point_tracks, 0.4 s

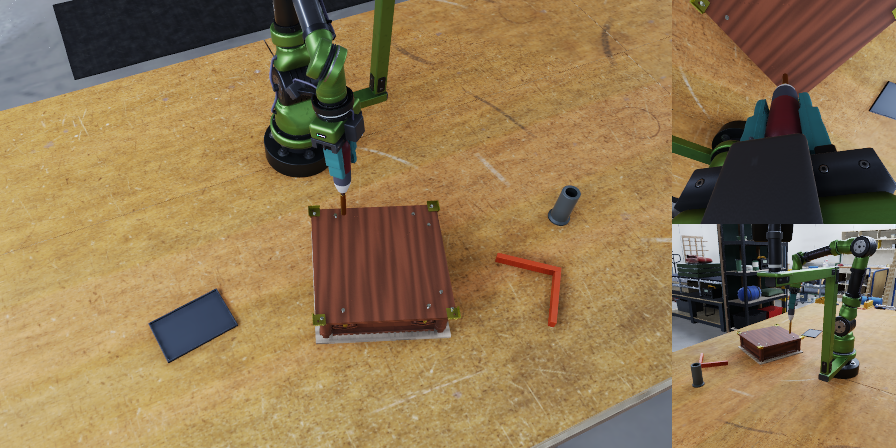R 12 -110 1107, 12 64 76, -48 71 -52, 33. Camera 1097, 1 -58 -81
0: (333.7, 110.8, 1.016)
1: (348.8, 152.8, 1.121)
2: (334.8, 172.1, 1.094)

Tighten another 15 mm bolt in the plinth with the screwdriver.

0: (332.6, 111.7, 1.019)
1: (345.4, 154.6, 1.123)
2: (333.6, 170.7, 1.100)
